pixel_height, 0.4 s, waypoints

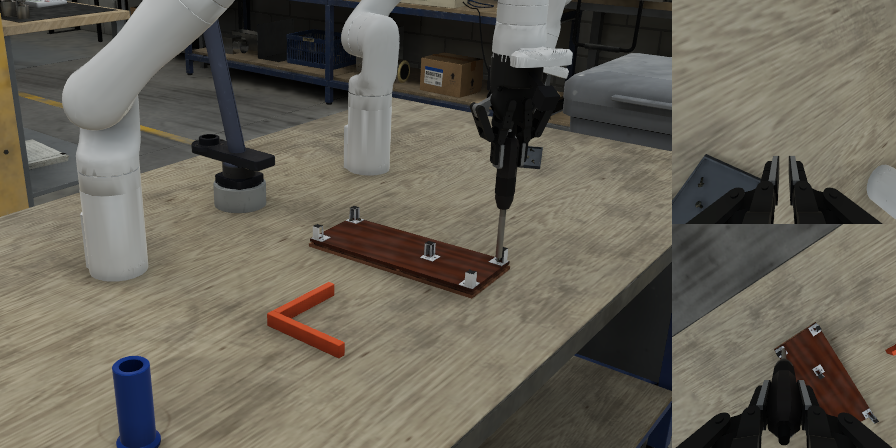R 263 366 1178, 0 100 -1, -94 -1 -33, 28. L 371 484 1666, -25 95 -16, -90 -29 -33, 10. Camera 571, 0 38 92, 100 -1 0

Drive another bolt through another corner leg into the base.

R508149206500500500472 L523134060523462479500
